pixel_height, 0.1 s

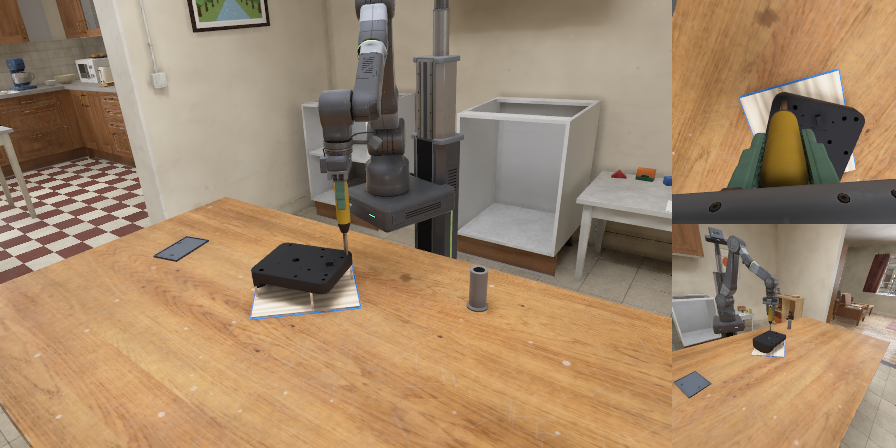R -16 404 1061, -1 100 0, -12 0 -99, 33. Base. Camera 630, -3 40 92, 100 8 0

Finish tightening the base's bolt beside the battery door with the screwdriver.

R342202221500500500490
